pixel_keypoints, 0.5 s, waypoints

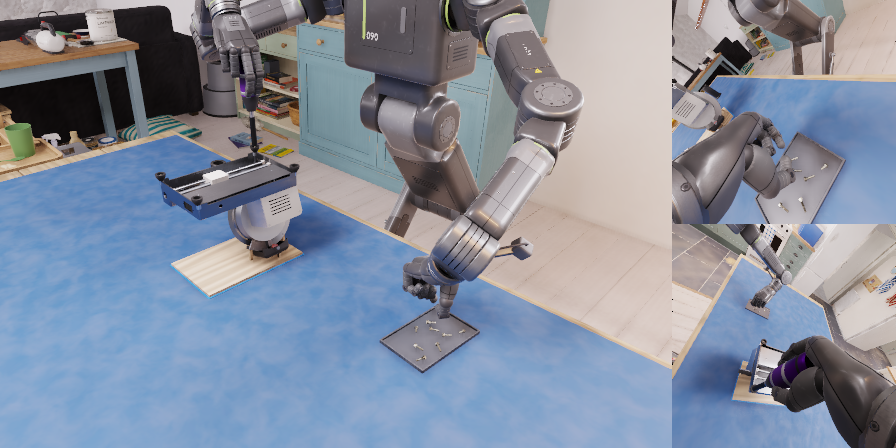R -173 -273 1090, 2 88 48, 42 43 -80, 28, tips 15 27 124, 23 71 125, 5 70 125, -10 43 56, -22 42 51. L 170 146 942, -1 86 52, 21 51 -84, 4, tips 18 -33 106, 18 -61 108, 6 -43 74, -10 -40 66, -21 -39 60. Base. Camera 621, 0 -87 -49

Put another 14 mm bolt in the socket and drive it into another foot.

R407201500410292495415298505t502530488i498484495m501486495r500500500l500500500 L604537500598629502594619498t500500500i500500500m500500500r500500499l500500500 B500500500
